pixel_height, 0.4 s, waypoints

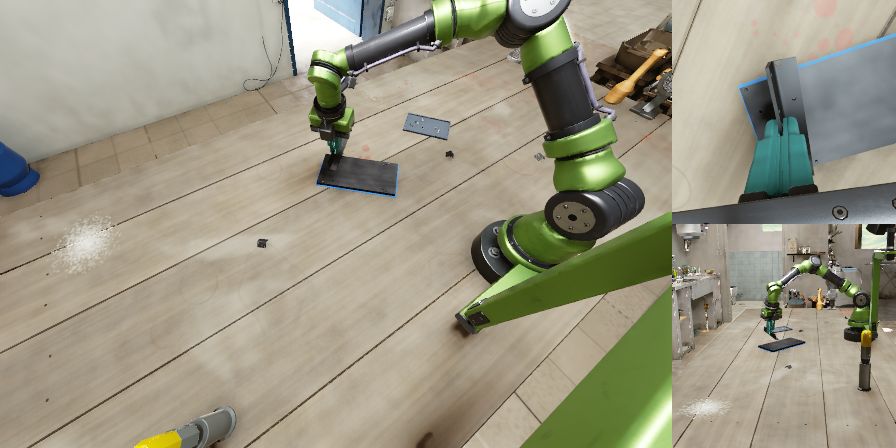R -2 445 514, 8 98 20, 95 -1 -32, 2. Camera 531, 0 85 52, 100 0 0

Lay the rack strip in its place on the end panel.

R322150056477486506502
